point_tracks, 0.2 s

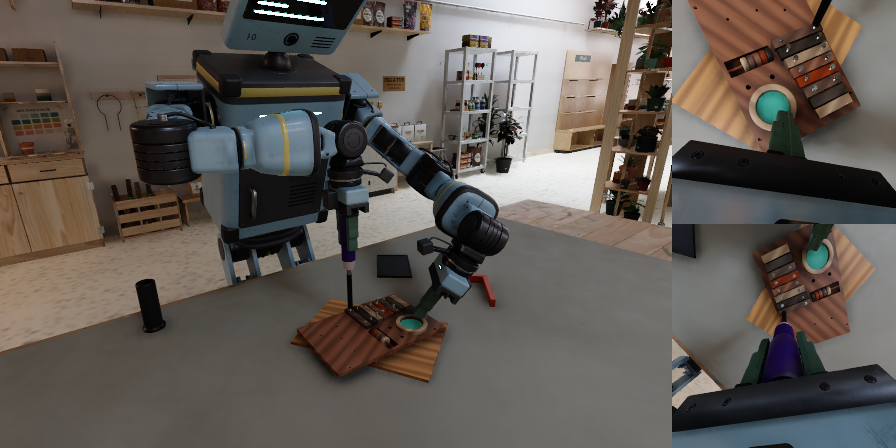R 24 36 780, 5 95 31, 38 27 -88, 35. L 176 184 790, -50 80 33, 12 -31 94, 0. Base. Camera 472, -3 -95 -31
0: (344.5, 183.5, 0.743)
1: (341.5, 236.4, 0.804)
2: (352.3, 244.6, 0.756)
10: (453.6, 267.1, 0.751)
11: (418.5, 308.2, 0.800)
12: (419.4, 313.2, 0.781)
base: (0.000, 0.000, 0.000)

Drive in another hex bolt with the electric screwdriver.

0: (345.0, 183.9, 0.742)
1: (343.1, 237.9, 0.797)
2: (351.1, 244.0, 0.762)
10: (452.9, 270.8, 0.755)
11: (418.2, 311.3, 0.805)
12: (419.1, 316.5, 0.786)
